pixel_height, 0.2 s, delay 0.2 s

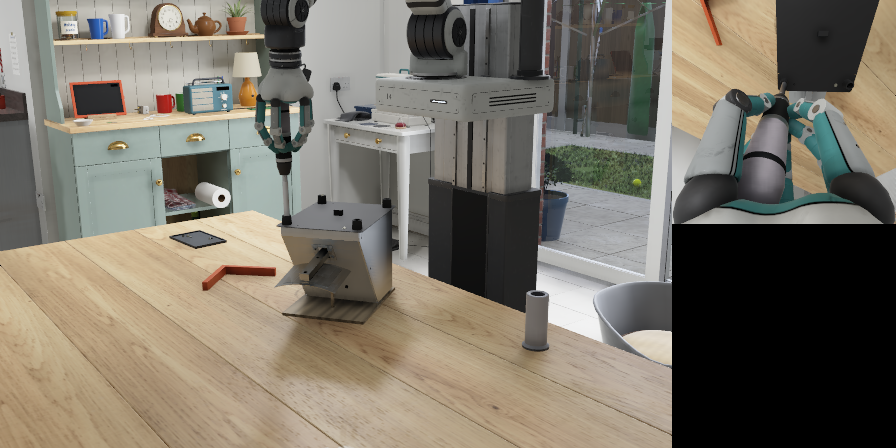R -99 226 1511, -3 100 9, 27 10 -96, 18, tips 0 -31 149, 16 -3 146, 4 8 141, -6 10 143, -18 3 145. Base. Camera 571, -1 24 97, 100 2 0

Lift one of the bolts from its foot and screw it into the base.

R285145344500500500485t499533481i485498493m487492490r512488488l525480488 B500500500
